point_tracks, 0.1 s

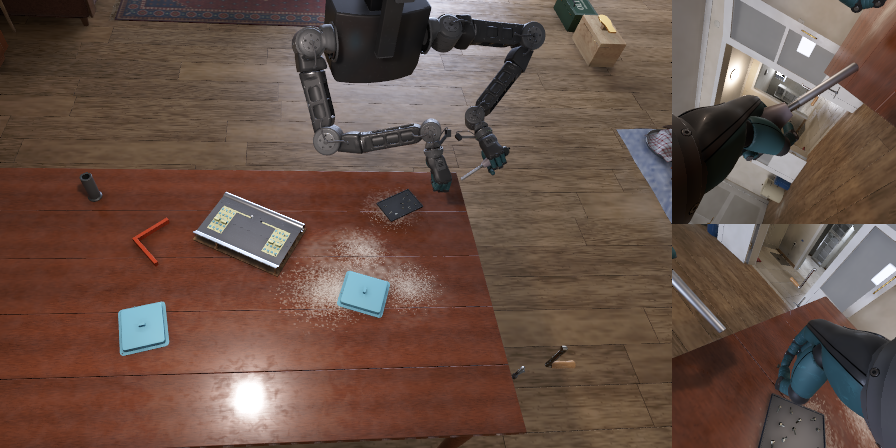R 363 -126 1780, -8 60 80, 44 74 -51, 0, tips 18 38 106, 19 51 107, 7 44 66, -10 42 59. L 594 -187 1818, 45 82 34, -4 -37 93, 0, tips 36 -62 103, 20 -34 73, 5 -34 71, -9 -30 65. Base. Camera 1419, 8 -59 -80
0: (444.8, 164.9, 1.684)
1: (434.7, 186.0, 1.785)
2: (437.7, 189.9, 1.775)
3: (0.018, 0.038, 0.106)
4: (0.019, 0.051, 0.107)
5: (0.007, 0.044, 0.066)
6: (-0.010, 0.042, 0.059)
10: (485.9, 143.0, 1.776)
11: (496.4, 171.1, 1.827)
12: (498.3, 172.6, 1.808)
13: (0.036, -0.062, 0.103)
14: (0.020, -0.034, 0.073)
15: (0.005, -0.034, 0.071)
16: (-0.009, -0.030, 0.065)
base: (0.000, 0.000, 0.000)

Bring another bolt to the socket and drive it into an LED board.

0: (444.8, 164.9, 1.684)
1: (434.7, 186.0, 1.785)
2: (437.7, 190.0, 1.775)
3: (0.018, 0.040, 0.104)
4: (0.020, 0.049, 0.106)
5: (0.007, 0.044, 0.067)
6: (-0.010, 0.041, 0.059)
10: (486.0, 142.9, 1.775)
11: (496.4, 170.9, 1.826)
12: (498.3, 172.4, 1.808)
13: (0.035, -0.064, 0.102)
14: (0.022, -0.043, 0.057)
15: (0.006, -0.045, 0.056)
16: (-0.011, -0.043, 0.053)
base: (-0.002, 0.001, -0.083)
